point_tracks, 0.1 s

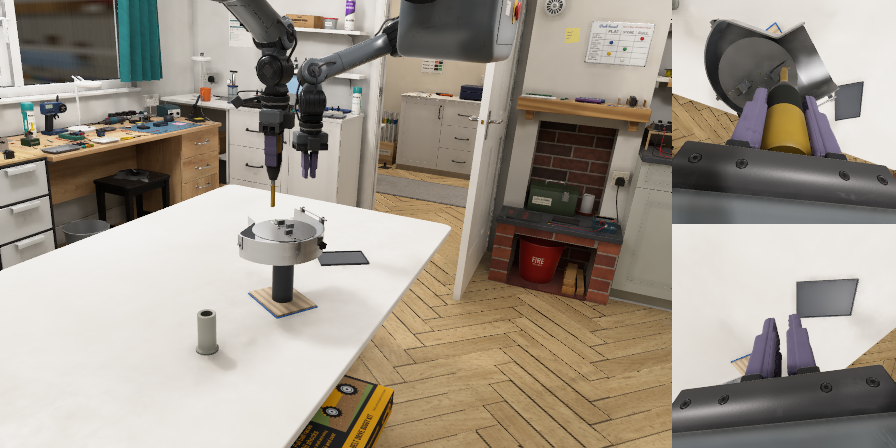R -80 -149 1620, -6 94 33, 94 -6 34, 13. L -150 -156 1324, -6 94 34, 16 -33 93, 36. Base. Camera 652, 6 -94 -33
0: (309.7, 132.0, 1.580)
1: (302.5, 172.7, 1.614)
2: (313.1, 172.4, 1.625)
10: (273.7, 107.7, 1.283)
11: (275.8, 155.6, 1.350)
12: (269.5, 160.6, 1.298)
base: (0.000, 0.000, 0.000)

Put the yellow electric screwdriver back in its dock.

0: (309.6, 132.1, 1.580)
1: (302.5, 172.8, 1.614)
2: (313.0, 172.5, 1.625)
10: (266.9, 104.8, 1.248)
11: (269.0, 154.6, 1.310)
12: (263.4, 158.8, 1.266)
